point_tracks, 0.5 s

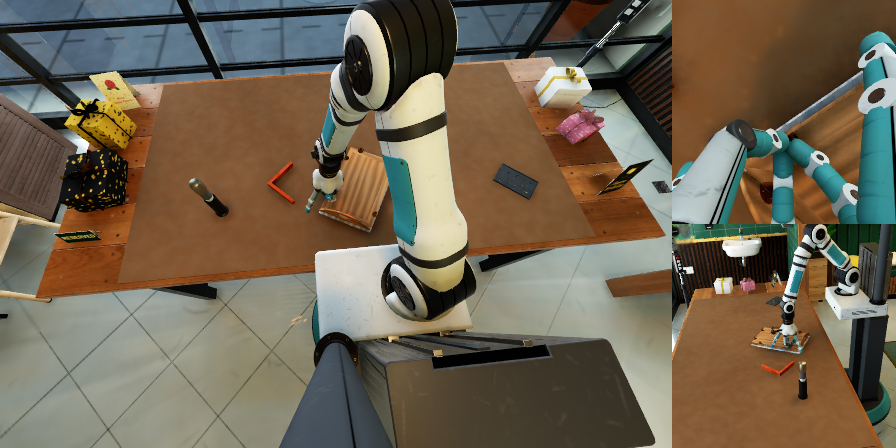R -34 -111 907, -7 37 93, 90 43 -10, 2, tips 0 -7 142, 94 -30 143, 7 7 144, -7 7 144, -89 -29 145. Base. Camera 836, 0 -38 -92
0: (327.1, 175.1, 0.795)
1: (323.0, 191.7, 0.908)
2: (328.3, 194.2, 0.906)
3: (0.000, -0.007, 0.142)
4: (0.094, -0.030, 0.143)
5: (0.007, 0.007, 0.144)
6: (-0.007, 0.007, 0.144)
7: (-0.089, -0.029, 0.145)
base: (0.000, 0.000, 0.000)

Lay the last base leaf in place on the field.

0: (324.1, 174.4, 0.798)
1: (322.5, 191.9, 0.910)
2: (328.1, 194.3, 0.906)
3: (0.000, -0.008, 0.142)
4: (0.094, -0.030, 0.144)
5: (0.006, 0.008, 0.144)
6: (-0.006, 0.008, 0.144)
